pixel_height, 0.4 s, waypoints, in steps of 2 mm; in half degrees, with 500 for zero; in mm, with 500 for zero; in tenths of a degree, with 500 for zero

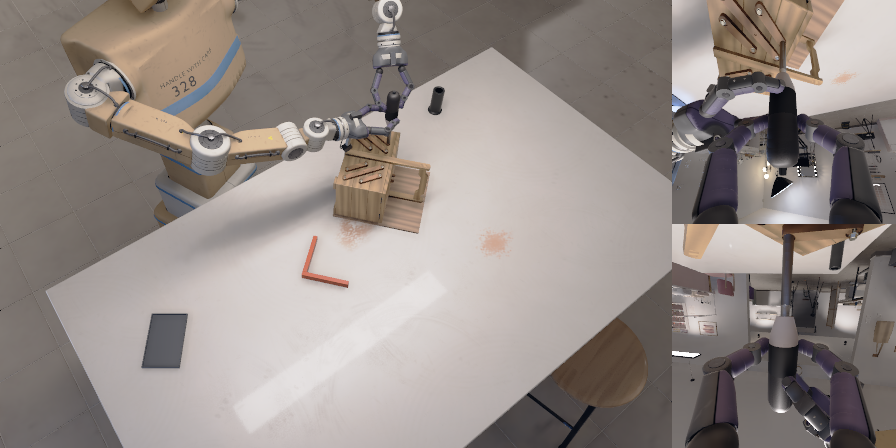R 152 1099 1068, 86 19 47, -47 0 88, 28, tips 0 -23 146, 0 22 146. L 156 1060 1074, 10 76 -64, 99 2 17, 28, tips 0 21 145, 0 -24 146. Base. Camera 2135, 0 84 55, 100 0 0

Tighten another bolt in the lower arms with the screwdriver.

R389116518500500500485t500529486i500461479 L392104535500500500485t500474487i500542479 B500500500
